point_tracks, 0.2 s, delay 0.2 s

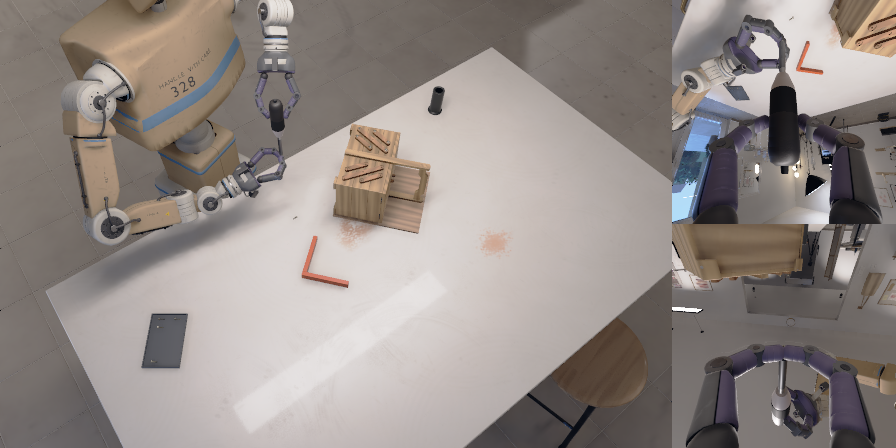R -144 -188 1515, 84 -53 10, -51 -72 46, 0, tips 0 -7 129, 0 5 130. L -147 -277 1382, -1 96 29, 100 1 1, 28, tips 0 22 145, 0 -23 146. Base. Camera 2135, 0 -55 -84
0: (244.8, 177.0, 1.503)
1: (284.1, 156.6, 1.510)
2: (280.7, 151.7, 1.519)
3: (0.000, -0.007, 0.129)
4: (0.000, 0.005, 0.130)
10: (275.2, 61.9, 1.347)
11: (285.7, 112.1, 1.382)
12: (266.5, 111.8, 1.382)
13: (0.000, 0.022, 0.145)
14: (0.000, -0.023, 0.146)
base: (0.000, 0.000, 0.000)

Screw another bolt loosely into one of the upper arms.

0: (244.7, 177.0, 1.503)
1: (284.1, 156.5, 1.510)
2: (280.7, 151.6, 1.519)
3: (0.000, -0.003, 0.126)
4: (0.000, 0.003, 0.130)
10: (274.7, 62.4, 1.348)
11: (282.2, 112.5, 1.383)
12: (269.0, 112.4, 1.382)
13: (0.000, -0.005, 0.133)
14: (0.000, 0.018, 0.123)
